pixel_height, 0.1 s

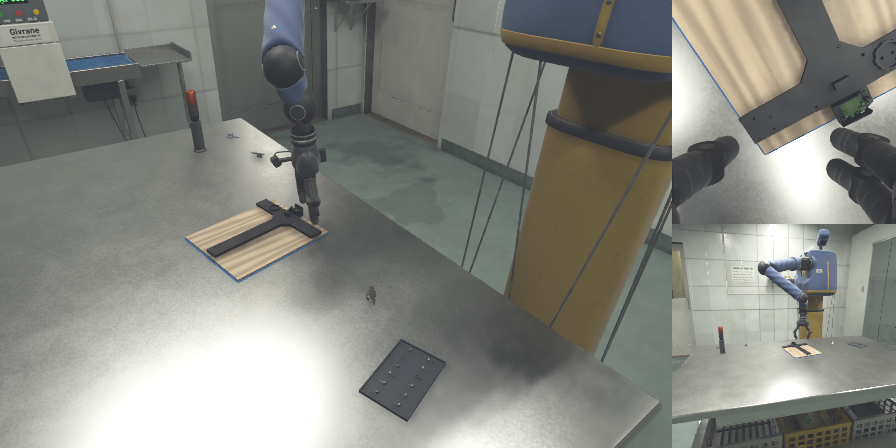R -64 590 1010, 6 100 2, -19 -1 98, 80, tips 0 -52 177, 15 51 178, -15 51 178. Base. Camera 669, 0 54 84, 100 0 0

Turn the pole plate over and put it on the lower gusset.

R318214078499513501500t500500500i500500500m500500499 B500500500
